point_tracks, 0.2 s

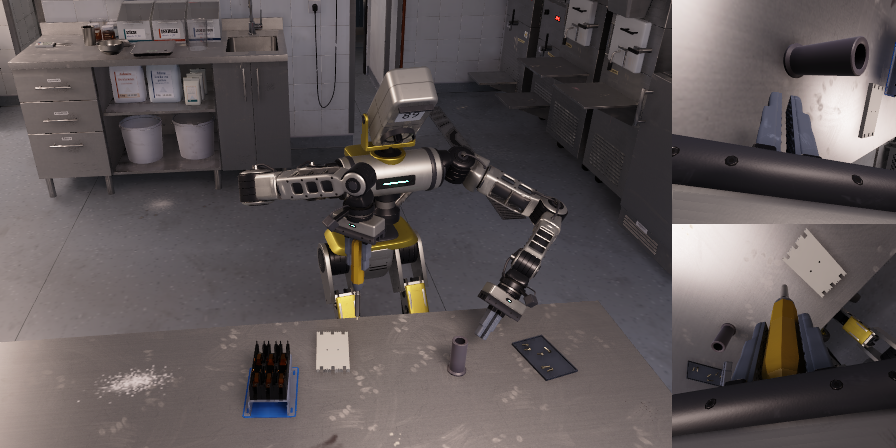R 50 87 1454, 0 87 49, -82 -28 50, 30. L 374 280 1618, -54 84 -1, -82 -53 -23, 7. Base. Camera 1864, 0 -87 -49
0: (357.6, 214.8, 1.396)
1: (365.9, 264.0, 1.441)
2: (347.9, 257.4, 1.466)
10: (506.3, 292.8, 1.619)
11: (477.1, 329.6, 1.615)
12: (485.1, 334.8, 1.621)
base: (0.000, 0.000, 0.000)

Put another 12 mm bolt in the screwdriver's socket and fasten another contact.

0: (334.6, 215.6, 1.386)
1: (338.2, 263.1, 1.440)
2: (331.0, 260.4, 1.450)
10: (514.7, 293.7, 1.607)
11: (489.4, 333.8, 1.613)
12: (496.9, 336.4, 1.627)
